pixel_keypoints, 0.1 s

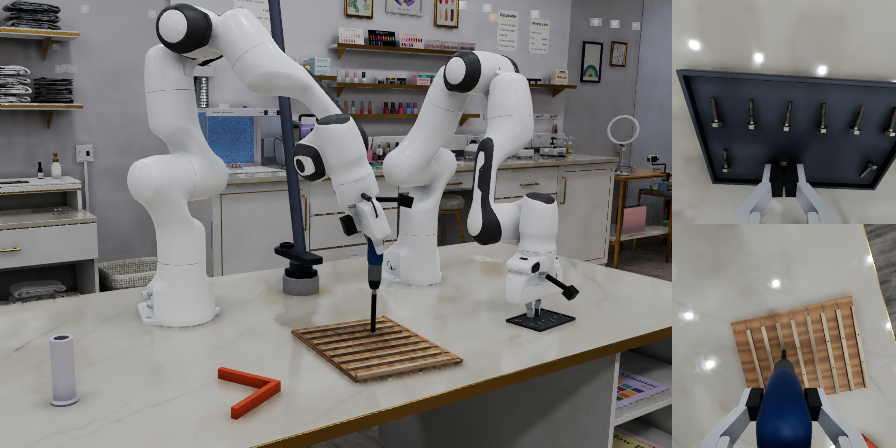R 84 45 1456, 32 91 26, 24 18 -95, 34. L 482 213 1675, -1 99 17, -73 11 -68, 2. Camera 509, 1 -98 -17

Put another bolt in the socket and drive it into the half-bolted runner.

R521454501536530489539533512 L698554500692627498698624501
